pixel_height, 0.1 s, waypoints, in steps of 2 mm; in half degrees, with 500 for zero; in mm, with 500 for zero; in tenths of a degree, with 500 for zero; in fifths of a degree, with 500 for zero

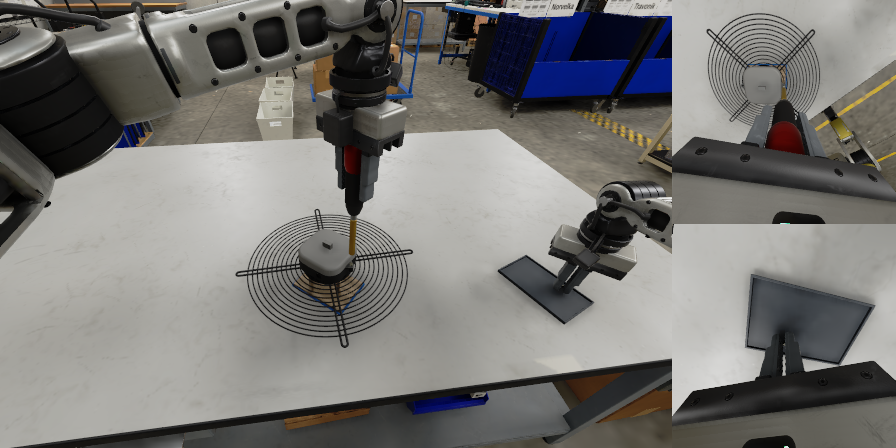R 462 475 375, 0 100 -1, -81 0 58, 6. L 28 230 361, 1 100 0, 67 0 -74, 35. Base. Head 0 40. Camera 1255, 0 64 77, 100 0 0

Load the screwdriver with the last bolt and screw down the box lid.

R558286390500519500494 L354185513500501500490 B500500500 E495500
